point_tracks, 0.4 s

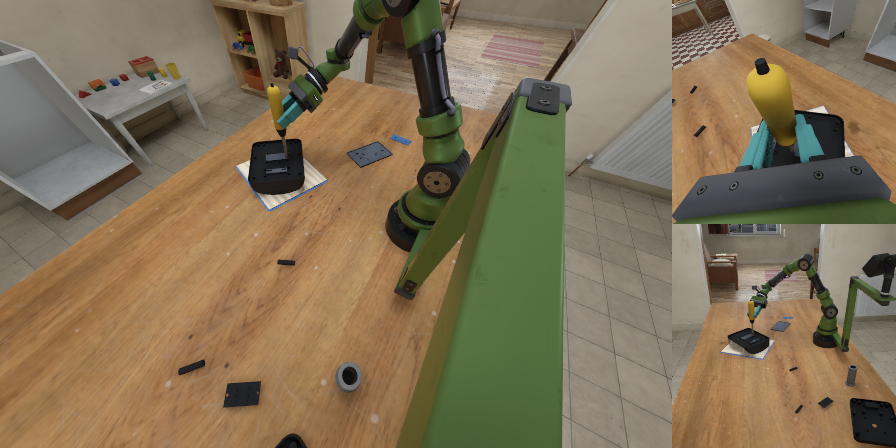R -157 -298 635, -75 64 18, -48 -71 51, 33. Camera 537, 0 -59 -81
0: (310.5, 86.1, 0.613)
1: (283.1, 122.3, 0.622)
2: (276.5, 113.5, 0.649)

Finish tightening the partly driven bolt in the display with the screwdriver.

0: (310.3, 86.6, 0.613)
1: (282.4, 122.1, 0.625)
2: (277.0, 115.0, 0.647)
